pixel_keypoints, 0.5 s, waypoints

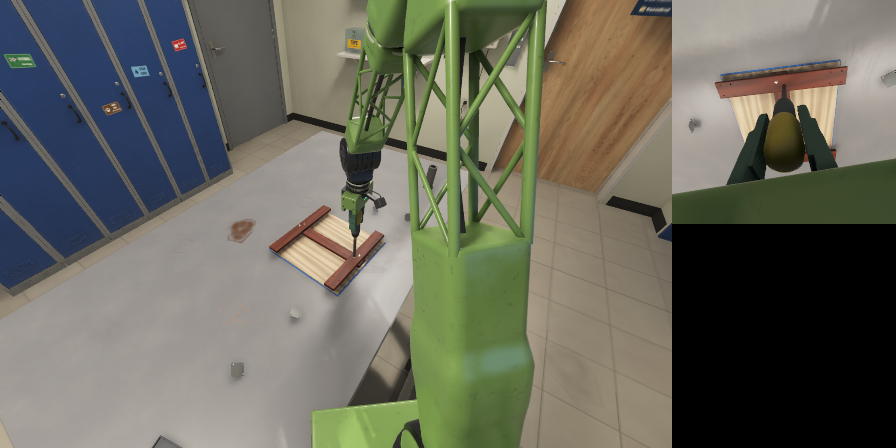R 63 4 841, 1 75 66, -50 57 -65, 34. Base. Head -5 42. Camera 748, 0 -74 -67

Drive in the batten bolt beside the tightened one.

R521454501522495497516507507 B500500500 E501500
